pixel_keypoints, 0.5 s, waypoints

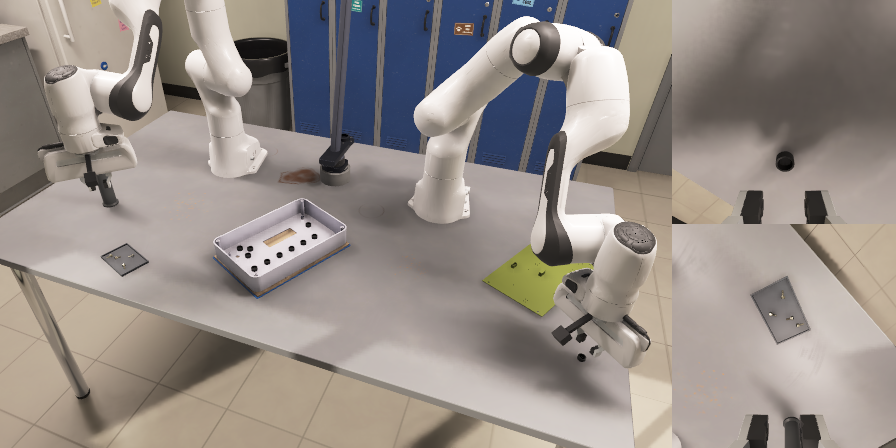R -587 -98 1253, 1 81 59, -93 23 -29, 21. L 523 247 1048, 1 81 59, -40 -54 74, 28. Camera 880, -1 -81 -59

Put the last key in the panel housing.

R249374500273437500255442500 L762633521
